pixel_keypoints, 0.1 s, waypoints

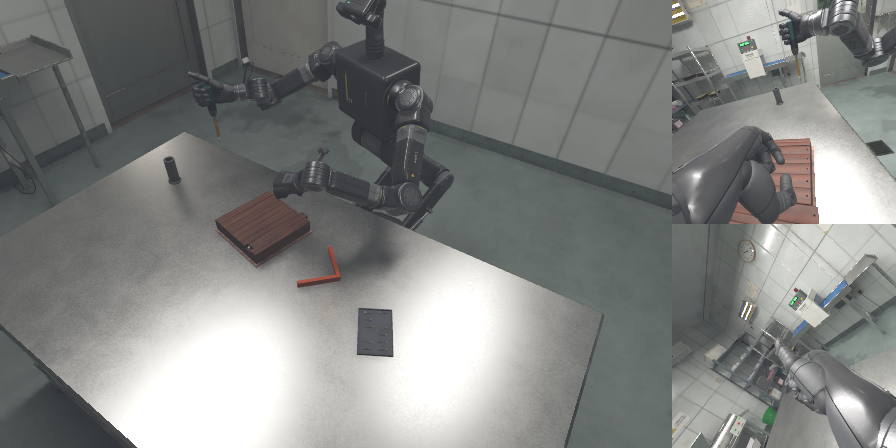R -464 -416 1485, -54 53 -65, -84 -38 39, 0, tips 66 94 79, 22 47 74, 5 40 71, -12 38 69, -29 44 72. L -146 -103 1445, 0 39 92, 93 34 -15, 6, tips 18 -32 107, 18 -62 108, 6 -44 74, -10 -40 66, -21 -39 59. Base. Camera 1059, 1 -73 -68

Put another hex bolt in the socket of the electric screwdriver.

R385295514360314519357310519t499501500i500500497m500503496r500501496l500501499 L455415511460453503456450504t500500500i500500500m500500500r500500500l501500500 B500500500
